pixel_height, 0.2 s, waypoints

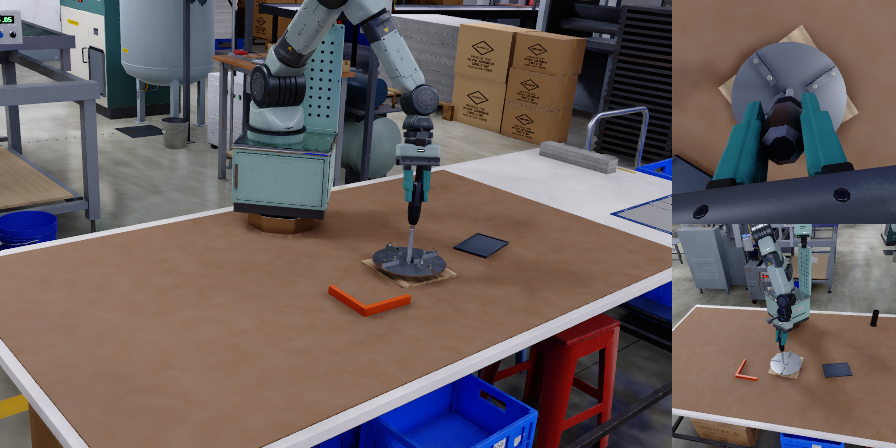R 227 543 1692, 4 96 -28, -99 0 -16, 29. Camera 739, 2 35 94, 100 -7 0

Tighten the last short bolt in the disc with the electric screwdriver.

R415197192500500500471
